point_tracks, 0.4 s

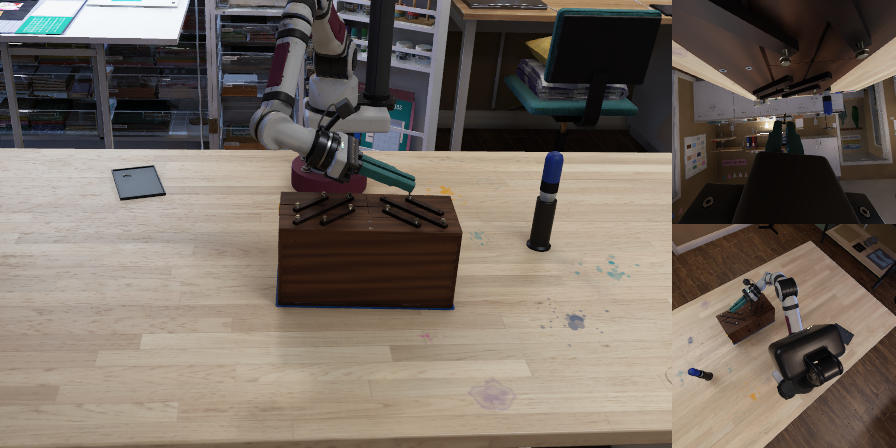R 119 -70 1379, 91 35 23, 4 -61 79, 6. Camera 808, 4 -88 -48
0: (340.8, 155.2, 1.352)
1: (406.2, 185.8, 1.369)
2: (405.7, 176.9, 1.389)

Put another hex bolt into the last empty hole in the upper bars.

0: (368.3, 175.4, 1.373)
1: (435.4, 197.2, 1.390)
2: (433.3, 191.8, 1.408)
